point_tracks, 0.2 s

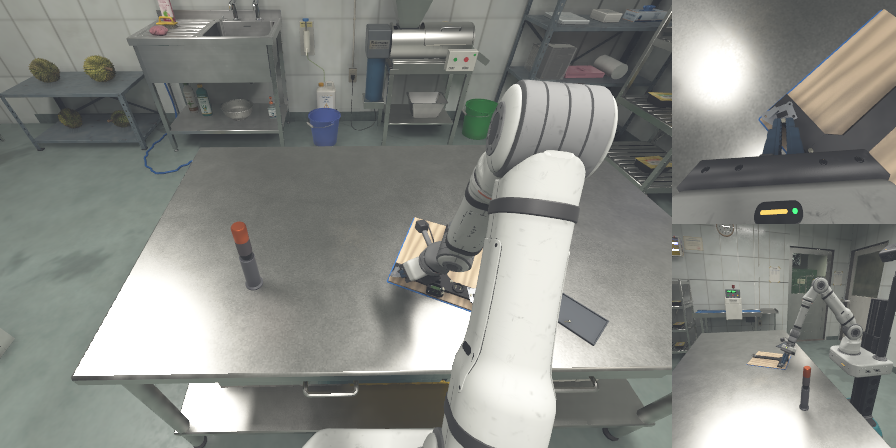R 190 132 876, -28 33 90, 88 -29 38, 6. Base. Head 0 43. Camera 731, 0 -73 -69
0: (429.1, 261.6, 0.768)
1: (401.3, 273.2, 0.871)
2: (409.0, 269.9, 0.881)
base: (0.000, 0.000, 0.000)
head: (0.008, 0.756)

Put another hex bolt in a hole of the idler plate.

0: (429.1, 261.6, 0.768)
1: (400.6, 273.5, 0.870)
2: (409.8, 269.6, 0.882)
